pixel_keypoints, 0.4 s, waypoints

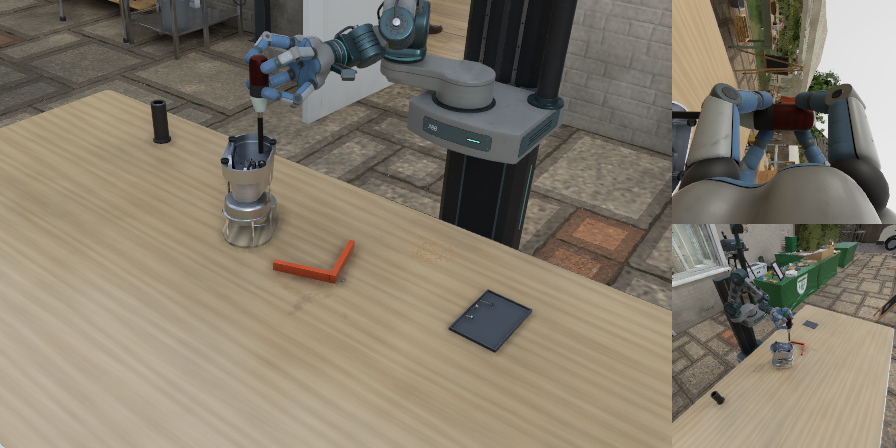R -140 -278 1374, -76 34 -55, -43 -90 4, 49, tips 0 -34 156, 33 0 156, 0 35 156, -33 0 156. Base. Camera 888, 3 -84 -54

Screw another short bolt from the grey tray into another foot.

R476251496433292495420253495t500524489i464489481m499469485r539489477
